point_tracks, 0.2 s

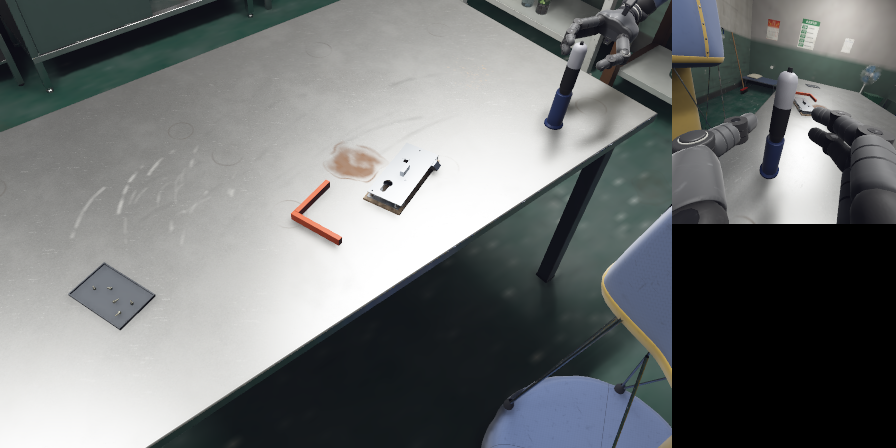R 608 -413 1436, -70 61 -36, -71 -61 35, 70, tips 0 -47 177, 15 45 178, -15 45 178. Base. Camera 997, 0 -65 -76
0: (611.7, 28.5, 1.479)
1: (601.5, 62.4, 1.420)
2: (569.7, 43.7, 1.452)
3: (0.000, -0.047, 0.177)
4: (0.015, 0.045, 0.178)
5: (-0.015, 0.045, 0.178)
base: (0.000, 0.000, 0.000)

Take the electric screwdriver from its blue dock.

0: (609.8, 38.4, 1.501)
1: (600.6, 68.9, 1.434)
2: (568.1, 52.6, 1.473)
4: (0.015, 0.046, 0.178)
5: (-0.015, 0.046, 0.178)
